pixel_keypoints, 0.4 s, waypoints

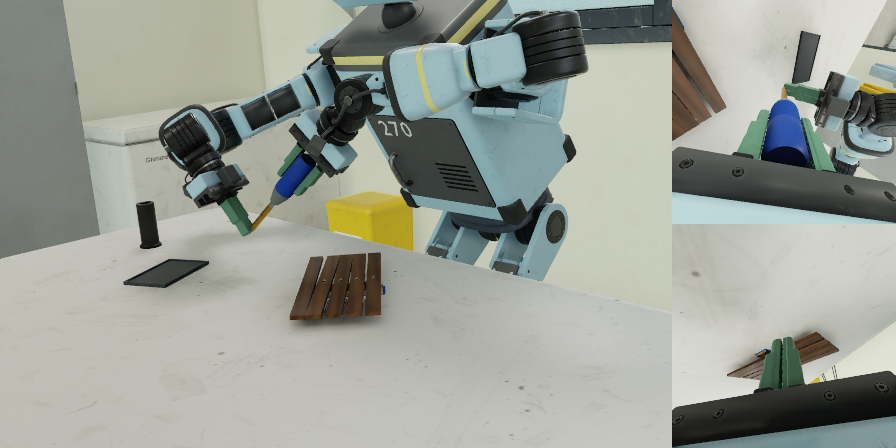R -168 7 1529, 55 83 -9, 52 -26 82, 1. L -76 -79 1446, -56 62 55, -64 -75 18, 36. Base. Camera 453, -8 -97 -24

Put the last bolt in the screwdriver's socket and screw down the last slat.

R376423499408503500413500497 L496361499455423496462436501 B500500500
